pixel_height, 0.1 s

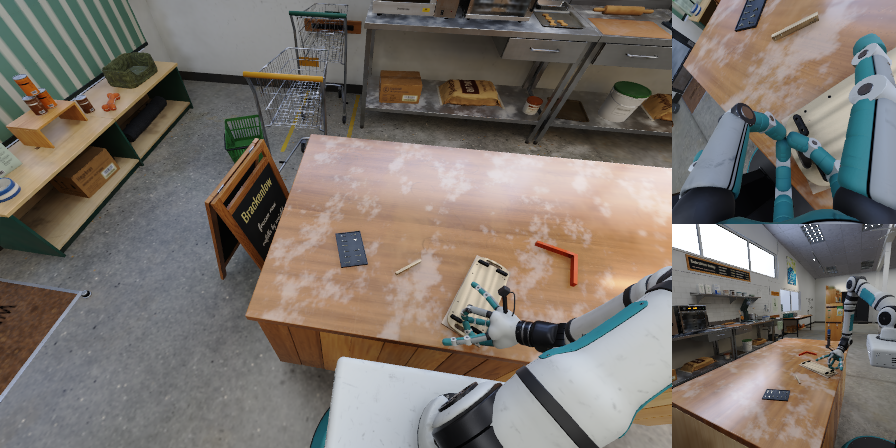R 367 836 314, -61 64 46, 52 77 -38, 5, tips 0 -10 131, 103 -33 137, 7 8 132, -7 8 132, -103 -33 136. Base. Camera 900, 0 78 62, 100 0 0

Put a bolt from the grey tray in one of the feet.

R459314054500500500499t500501500i500500500m498500499r501500500l500500500 B500500500
